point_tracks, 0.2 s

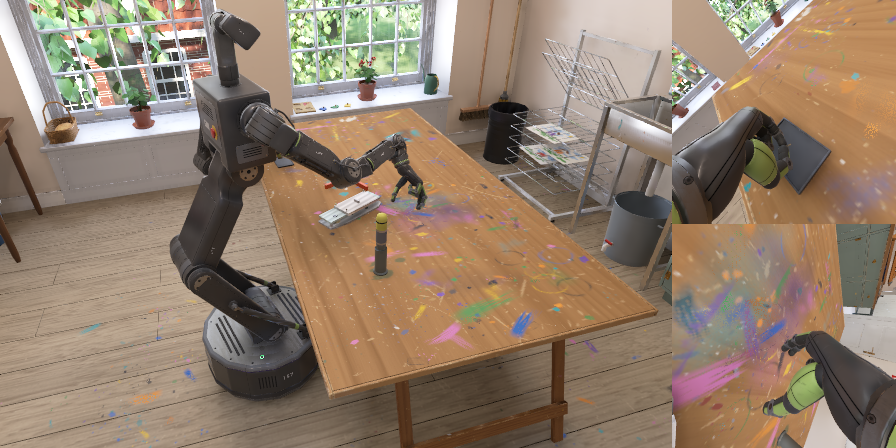R 264 -80 1782, -27 96 -6, 96 27 8, 86, tips 15 -4 124, 24 97 125, 7 98 125, -10 40 66, -21 39 59. L -255 -310 2235, 16 83 54, -7 55 -83, 0, tips 18 -40 105, 19 -53 107, 6 -44 66, -10 -42 59, -22 -41 53. Base. Camera 980, -3 -84 -55
0: (413.6, 171.0, 1.789)
1: (391.9, 197.6, 1.778)
2: (418.7, 205.5, 1.786)
3: (0.015, -0.004, 0.124)
4: (0.024, 0.097, 0.125)
5: (0.007, 0.098, 0.125)
6: (-0.010, 0.040, 0.066)
7: (-0.021, 0.039, 0.059)
10: (275.0, 133.5, 2.171)
11: (280.6, 158.1, 2.227)
12: (281.2, 156.2, 2.244)
13: (0.018, -0.040, 0.105)
14: (0.019, -0.053, 0.107)
15: (0.006, -0.044, 0.066)
16: (-0.010, -0.042, 0.059)
17: (-0.022, -0.041, 0.053)
base: (0.000, 0.000, 0.000)

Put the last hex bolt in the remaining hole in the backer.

0: (413.6, 171.0, 1.789)
1: (391.8, 197.6, 1.778)
2: (418.7, 205.5, 1.786)
10: (280.2, 133.0, 2.148)
11: (285.1, 158.3, 2.200)
12: (286.9, 156.5, 2.216)
13: (0.018, -0.041, 0.105)
14: (0.019, -0.052, 0.106)
16: (-0.010, -0.041, 0.060)
17: (-0.021, -0.041, 0.053)
